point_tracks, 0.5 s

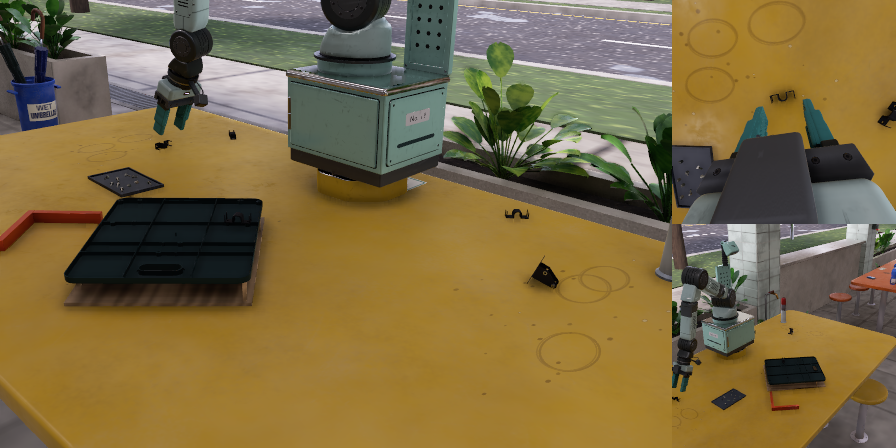R -401 -237 1607, -36 73 58, 59 -30 75, 53. Camera 479, 2 -92 -39
0: (179.8, 81.9, 1.538)
1: (156.6, 127.4, 1.580)
2: (180.1, 121.7, 1.635)

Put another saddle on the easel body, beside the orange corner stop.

0: (179.5, 83.9, 1.541)
1: (156.3, 129.1, 1.583)
2: (179.8, 123.3, 1.638)
